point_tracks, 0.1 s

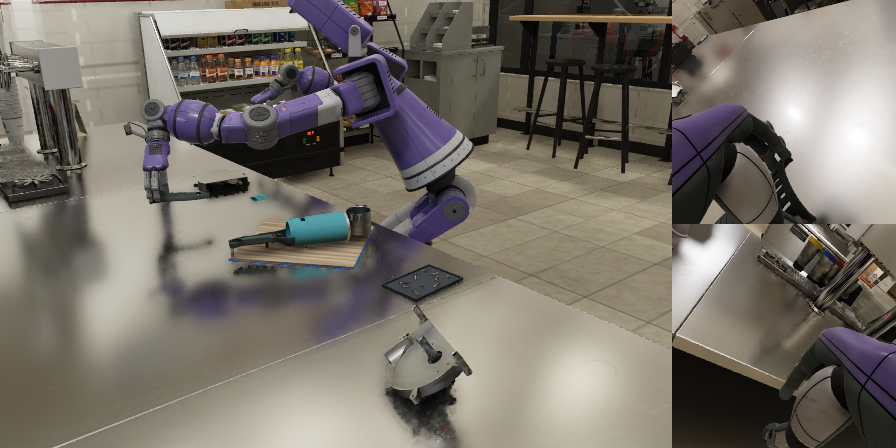R -291 -386 2384, -11 93 35, -94 2 -35, 16, tips 15 25 125, 15 69 125, 6 44 74, -10 40 66. L -483 -79 1664, 3 94 35, -16 -34 93, 57, tips 15 -9 124, 23 -83 125, 6 -78 125, -10 -43 56. Base. Camera 572, -2 -94 -34
0: (261.2, 90.9, 2.342)
1: (263.6, 122.5, 2.391)
2: (254.4, 122.1, 2.378)
3: (0.015, 0.025, 0.125)
4: (0.015, 0.069, 0.125)
5: (0.006, 0.044, 0.074)
6: (-0.010, 0.040, 0.066)
10: (148.9, 149.6, 1.622)
11: (156.4, 189.4, 1.700)
12: (153.1, 197.8, 1.628)
13: (0.015, -0.009, 0.124)
14: (0.023, -0.083, 0.125)
15: (0.006, -0.078, 0.125)
16: (-0.010, -0.043, 0.056)
base: (0.000, 0.000, 0.000)

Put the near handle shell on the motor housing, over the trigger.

3: (0.015, 0.025, 0.124)
4: (0.015, 0.068, 0.125)
5: (0.006, 0.044, 0.075)
6: (-0.010, 0.040, 0.065)
10: (147.5, 141.4, 1.614)
11: (154.9, 182.5, 1.684)
12: (152.2, 189.1, 1.627)
13: (0.016, -0.030, 0.122)
14: (0.022, -0.071, 0.124)
15: (0.006, -0.067, 0.122)
